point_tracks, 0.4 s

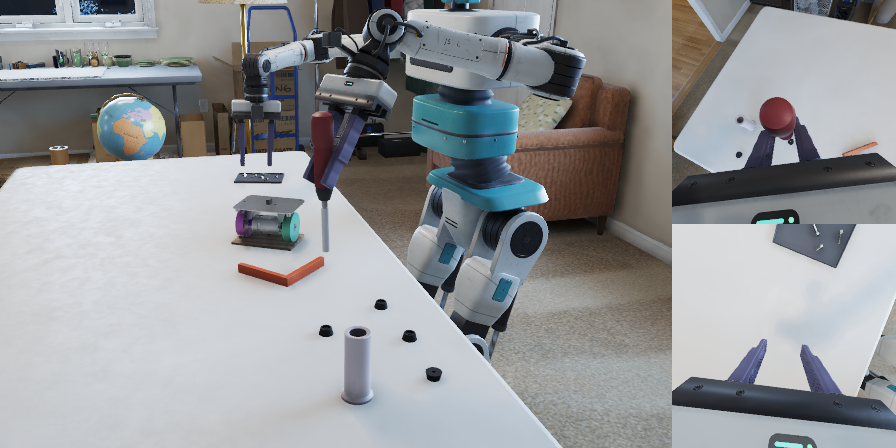R -221 -173 1795, -3 96 26, 98 -2 19, 62. L -25 -75 1031, -39 92 -8, -69 -24 68, 30. Base. Camera 572, 0 -94 -34
0: (255.2, 116.8, 1.764)
1: (240.1, 160.5, 1.788)
2: (270.0, 160.6, 1.803)
10: (349.1, 107.5, 1.040)
11: (308.8, 172.8, 1.048)
12: (330.4, 178.9, 1.014)
base: (0.000, 0.000, 0.000)

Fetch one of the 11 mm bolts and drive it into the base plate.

0: (252.5, 113.1, 1.855)
1: (237.3, 154.0, 1.889)
2: (266.7, 155.9, 1.878)
10: (335.8, 90.2, 1.115)
11: (299.1, 151.0, 1.129)
12: (312.4, 155.6, 1.099)
